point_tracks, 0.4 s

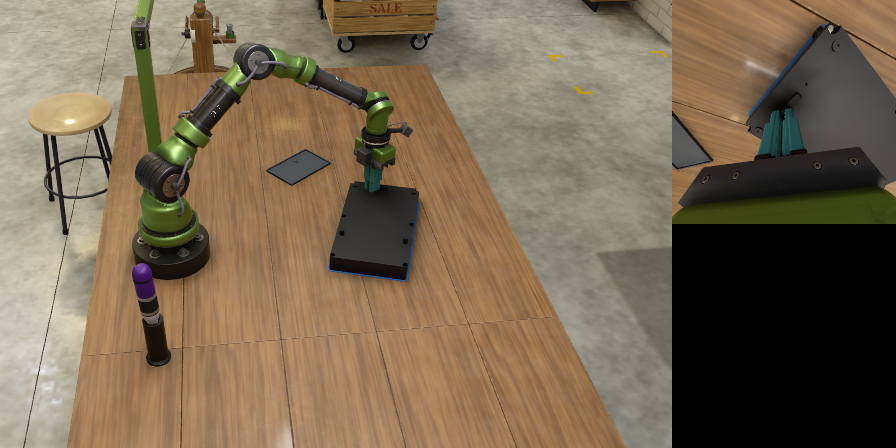R 89 -97 1908, -3 79 61, 66 47 -58, 6. Camera 1902, 3 -79 -61
0: (374.4, 141.9, 1.835)
1: (367.7, 181.3, 1.916)
2: (375.0, 186.0, 1.901)

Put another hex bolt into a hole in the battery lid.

0: (374.7, 142.3, 1.836)
1: (368.8, 182.2, 1.915)
2: (374.4, 185.8, 1.904)
